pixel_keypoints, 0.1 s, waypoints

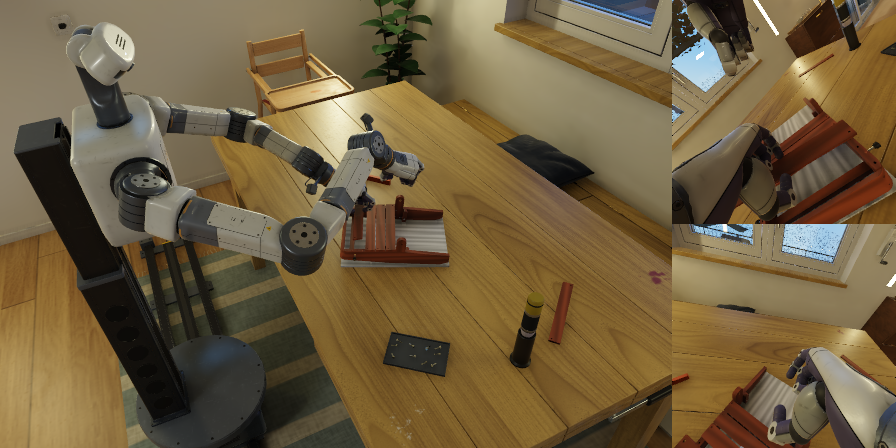R 178 -127 1395, 2 44 90, 99 -13 5, 25, tips 16 19 106, 16 75 107, 7 44 74, -10 41 66, -22 39 59. L 70 -32 1506, 27 76 59, -96 14 25, 12, tips 16 -28 106, 17 -66 107, 6 -45 63, -10 -43 56, -22 -42 51. Base. Camera 1037, -7 -77 -63

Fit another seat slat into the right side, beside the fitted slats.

R567394500i500500500m500500500r500500500l500500499 L513441506520490505527489507t500493496i501507498m500500500r500500500l500500500 B500500500
